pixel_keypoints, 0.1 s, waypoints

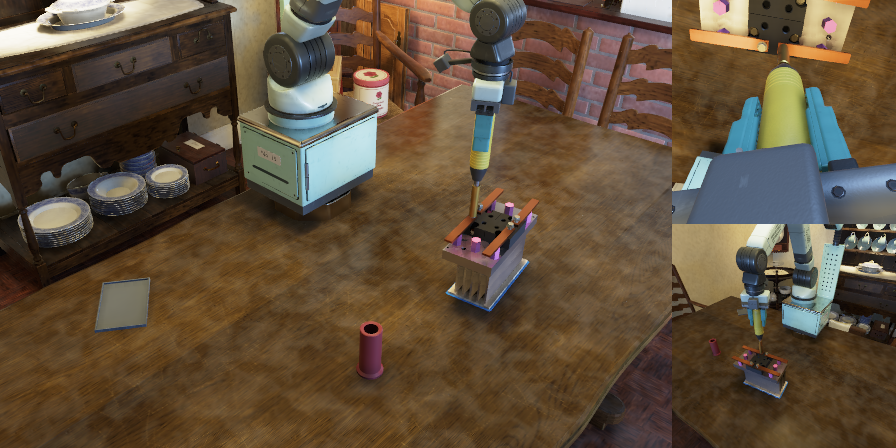R 268 -155 1238, 0 84 55, -28 53 -80, 36. Camera 877, 0 -84 -55

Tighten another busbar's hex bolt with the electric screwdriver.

R653269494646356492643371498
